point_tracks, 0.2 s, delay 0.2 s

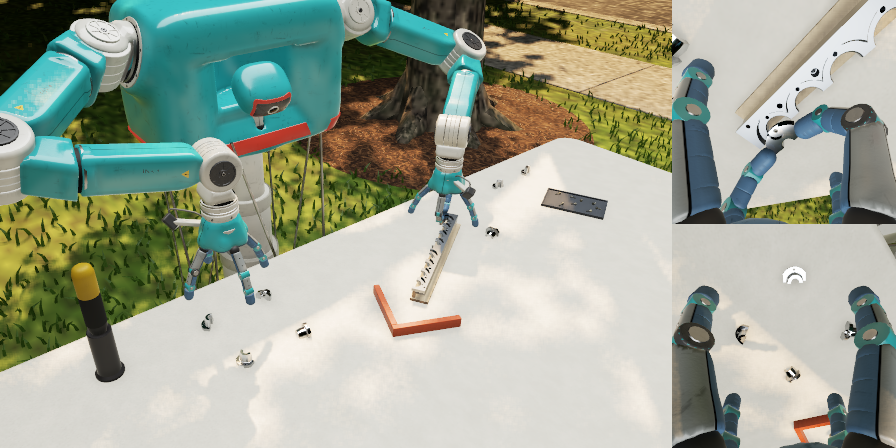R -185 91 997, 0 85 53, 78 -32 53, 126, tips 0 -73 123, 72 0 123, 0 72 123, -72 0 123. L 250 -18 1358, 0 85 53, -38 49 -78, 26, tips 0 20 111, 76 0 122, 0 -19 111, -76 0 122. Base. Camera 734, 0 -85 -53
0: (220.0, 216.4, 0.934)
1: (188.0, 292.7, 0.958)
2: (263.2, 260.9, 1.036)
3: (0.000, -0.073, 0.123)
4: (0.072, 0.000, 0.123)
5: (0.000, 0.072, 0.123)
6: (-0.072, 0.000, 0.123)
10: (447.2, 169.2, 1.294)
11: (439.4, 220.0, 1.340)
12: (444.1, 210.7, 1.376)
13: (0.000, 0.020, 0.111)
14: (0.076, 0.000, 0.122)
15: (0.000, -0.019, 0.111)
16: (-0.076, 0.000, 0.122)
base: (0.000, 0.000, 0.000)

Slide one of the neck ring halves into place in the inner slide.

0: (219.9, 216.4, 0.934)
1: (188.0, 292.7, 0.959)
2: (263.2, 261.0, 1.036)
10: (450.9, 169.9, 1.292)
11: (443.8, 219.2, 1.343)
12: (446.9, 212.9, 1.367)
13: (0.000, 0.014, 0.108)
14: (0.075, 0.000, 0.122)
15: (0.000, -0.010, 0.106)
16: (-0.075, 0.000, 0.122)
